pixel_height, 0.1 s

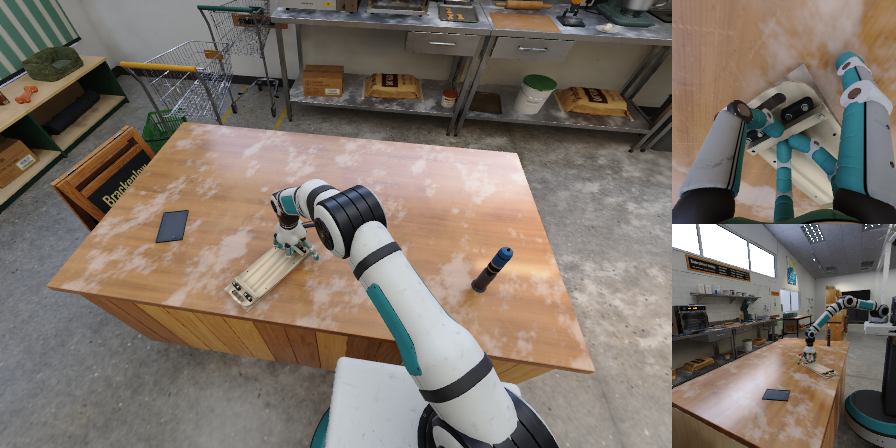R -153 878 587, -4 100 4, -66 0 -75, 11, tips 0 -14 132, 90 -29 145, 8 11 133, -8 11 133, -92 -30 144. Base. Camera 900, 0 78 62, 100 0 0

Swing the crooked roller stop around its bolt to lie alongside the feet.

R292247021500500500489t500504497i500500500m500495498r500497498l500500500 B500500500
